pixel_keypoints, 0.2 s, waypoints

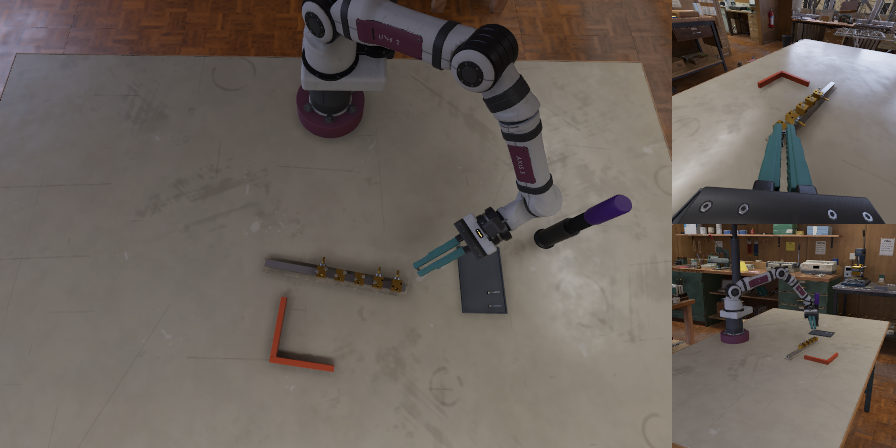R 172 87 704, -79 53 30, -45 -84 30, 6. Camera 781, 1 -30 -95

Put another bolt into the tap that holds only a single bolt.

R620523529570575489565562486
